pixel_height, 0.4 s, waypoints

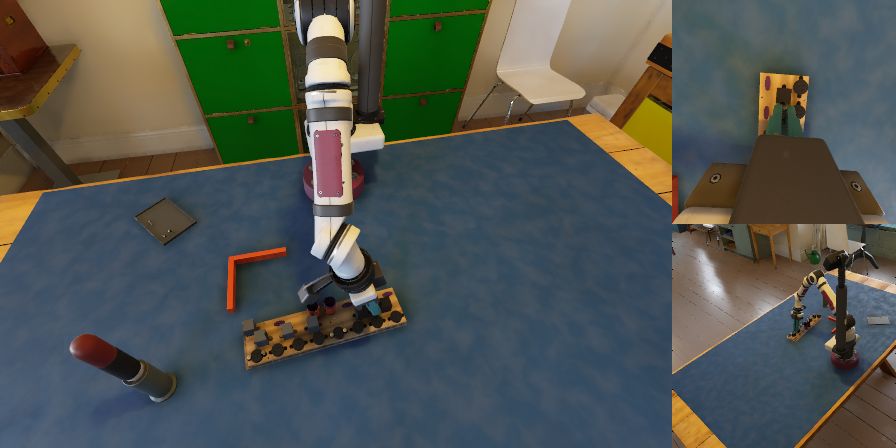R 57 570 266, 28 96 7, 25 0 -97, 6. Camera 614, -2 77 64, 100 3 0

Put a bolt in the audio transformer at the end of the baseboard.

R373304042500500500494
